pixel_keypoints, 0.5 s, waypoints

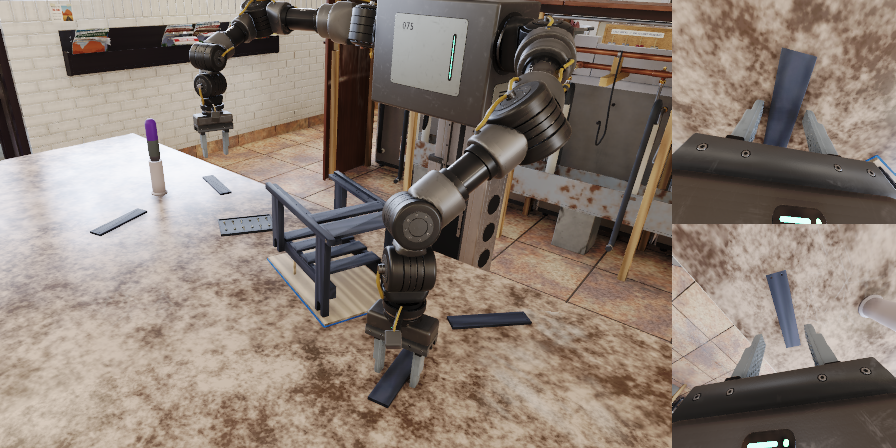R -378 -226 1587, -3 90 44, -85 21 -48, 55. L 105 256 875, -3 90 44, -86 -25 45, 55. Base. Camera 624, 3 -90 -44

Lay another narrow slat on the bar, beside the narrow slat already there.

R377335500 L567635501548711493572727508 B500500500
